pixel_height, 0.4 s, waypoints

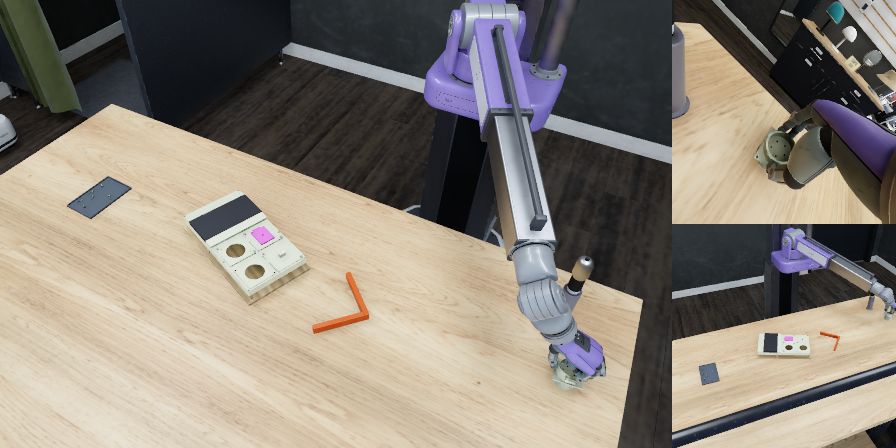R 490 977 561, 1 100 1, 94 0 -34, 45, tips 15 18 122, 24 78 123, 6 77 123, -8 28 64, -17 31 57. Base. Camera 1021, 1 71 71, 100 -1 0

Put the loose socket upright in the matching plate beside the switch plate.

R571365055500500500485t500508499i500498500m500493499r500500499l500500501
